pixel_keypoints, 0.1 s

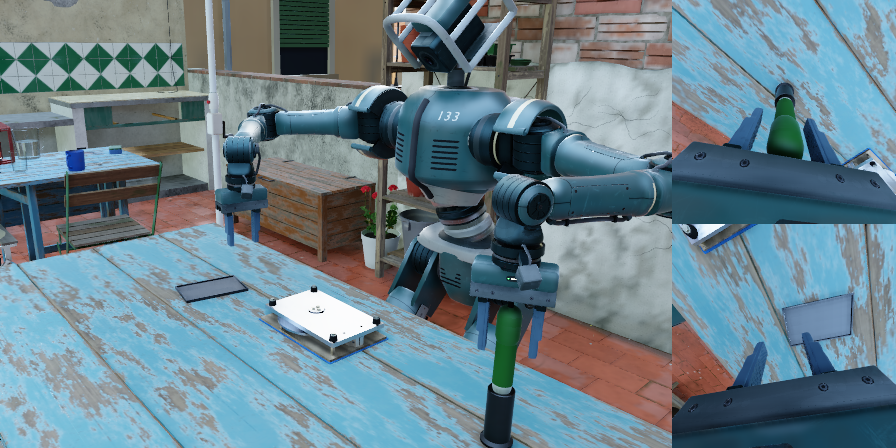R -217 34 1387, -1 96 30, -86 14 -49, 50. L 242 169 838, -1 96 28, -94 -11 32, 58. Base. Camera 567, 1 -96 -30

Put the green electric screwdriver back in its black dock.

R405446500 L678545495642658495699672495
